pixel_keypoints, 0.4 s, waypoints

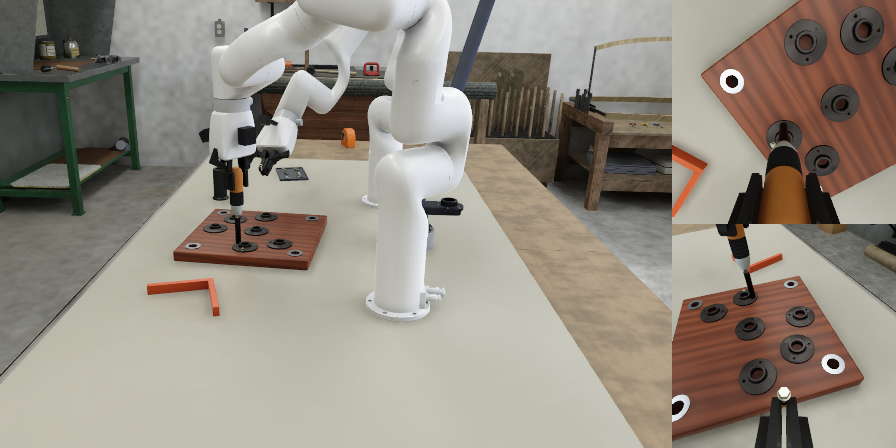R -190 -159 1671, -27 81 -51, -93 -8 37, 3. L -224 -105 1371, -1 94 34, 65 -26 71, 31. Camera 565, 2 -94 -34

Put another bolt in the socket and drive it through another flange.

R440368484428412477423412474 L398354501407431498394436504
